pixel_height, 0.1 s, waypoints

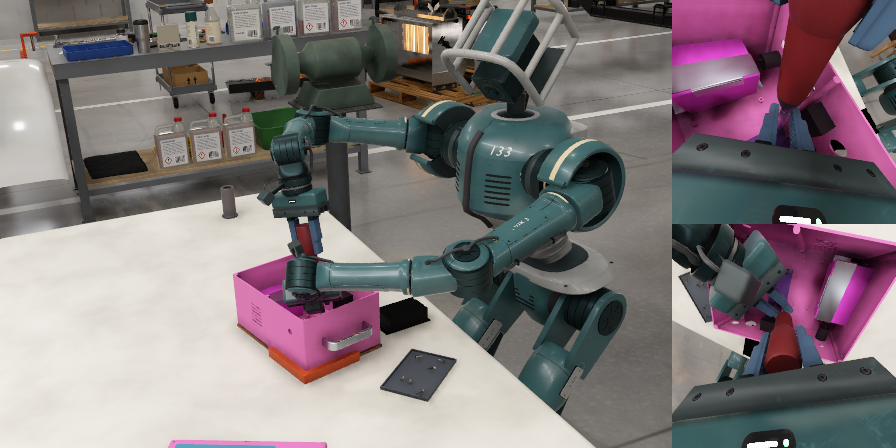R -87 645 1469, 14 98 -14, -85 19 48, 34. L -71 757 1449, 10 64 76, 99 -13 -3, 16. Base. Camera 833, -2 38 93, 100 5 0

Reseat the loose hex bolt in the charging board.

R308247188501501499466 L319299076502516498500 B500500500
